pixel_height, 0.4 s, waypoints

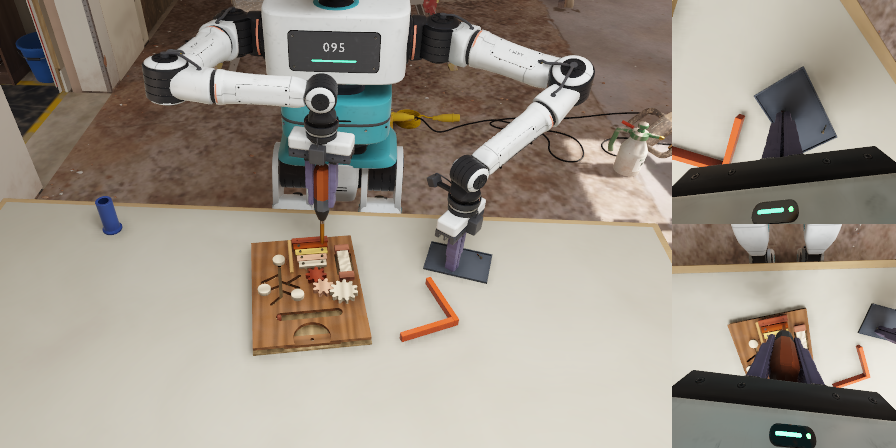R -29 804 1005, -1 100 0, 97 1 -23, 33. L 272 960 959, 0 100 0, 64 0 77, 2. Base. Camera 975, 0 66 75, 100 0 0

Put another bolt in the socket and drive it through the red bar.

R321200164500500500490 L451263014500500500503
